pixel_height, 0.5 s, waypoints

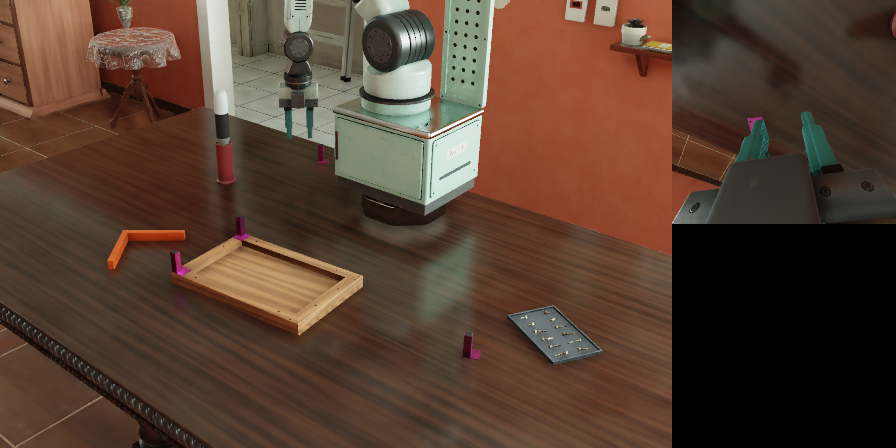R -94 718 1906, 0 100 0, -100 0 -2, 40. Camera 815, 0 46 89, 100 0 0

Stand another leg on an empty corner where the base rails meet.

R318128087500510500500
